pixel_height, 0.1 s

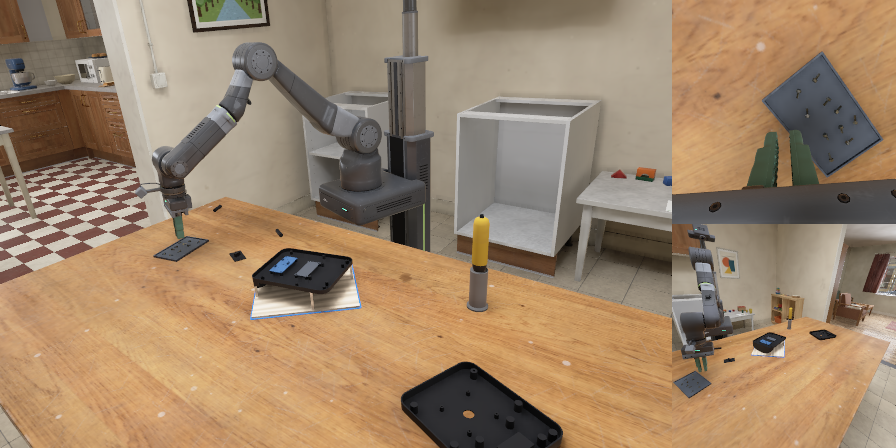R -514 552 1281, -7 100 -1, -50 -3 87, 11. Base. Camera 630, -3 40 92, 100 8 0

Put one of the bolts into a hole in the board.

R176235064498516501500
